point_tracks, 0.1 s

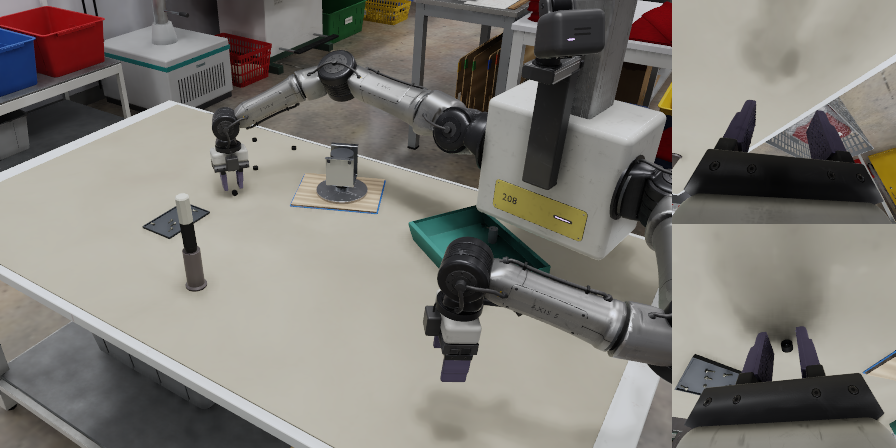R -286 -113 1809, 2 87 49, 94 -18 27, 30. L 180 211 1037, -4 84 54, 2 54 -84, 64. Base. Camera 899, -1 -85 -53
0: (226.8, 141.8, 1.750)
1: (222.4, 183.7, 1.802)
2: (240.4, 180.8, 1.816)
10: (459.6, 297.0, 0.972)
11: (453.3, 375.7, 1.001)
12: (444.4, 338.1, 1.072)
base: (0.000, 0.000, 0.000)

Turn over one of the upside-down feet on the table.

0: (227.1, 145.2, 1.755)
1: (223.6, 186.8, 1.808)
2: (239.8, 184.0, 1.821)
